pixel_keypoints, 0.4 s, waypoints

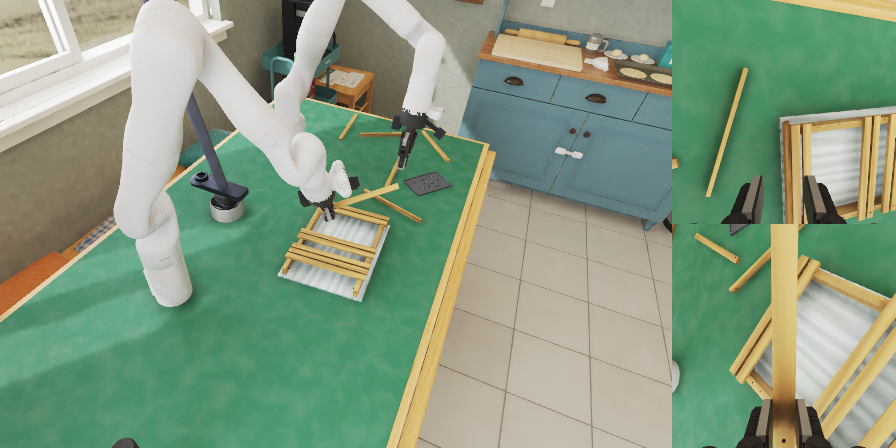R -21 -51 1113, 16 25 96, 26 92 -28, 15. L 197 -189 1211, -16 87 46, -33 39 -86, 29. Camera 889, 5 -74 -67

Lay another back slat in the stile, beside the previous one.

R482437527487464519487477518 L578353509566411536575401524
